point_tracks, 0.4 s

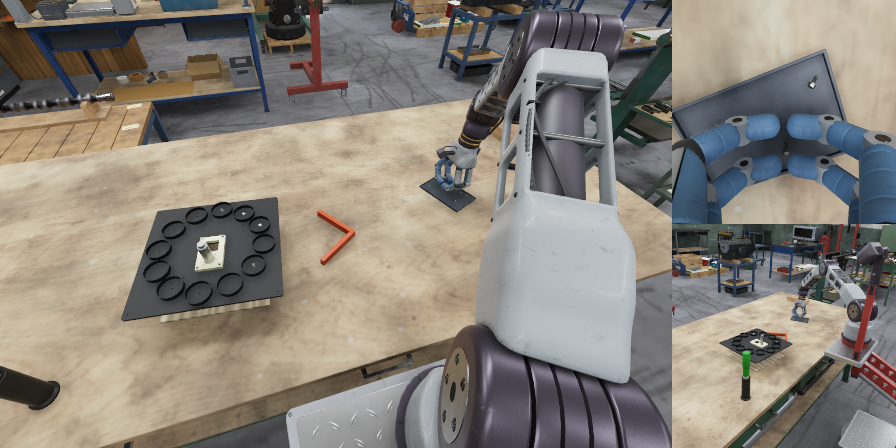R 354 -124 916, -14 69 71, -31 -71 63, 5, tips 19 -10 131, 18 10 130, -18 10 131, -18 -10 131. Base. Head -16 48. Camera 614, 0 -67 -74
0: (462.3, 151.9, 0.831)
1: (447.5, 186.8, 0.908)
2: (443.3, 182.0, 0.924)
3: (0.019, -0.010, 0.131)
4: (0.018, 0.010, 0.130)
5: (-0.018, 0.010, 0.131)
6: (-0.018, -0.010, 0.131)
base: (0.000, 0.000, 0.000)
head: (-0.277, 0.838)

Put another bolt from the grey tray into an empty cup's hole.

0: (457.8, 154.6, 0.837)
1: (443.5, 189.0, 0.915)
2: (439.4, 184.2, 0.930)
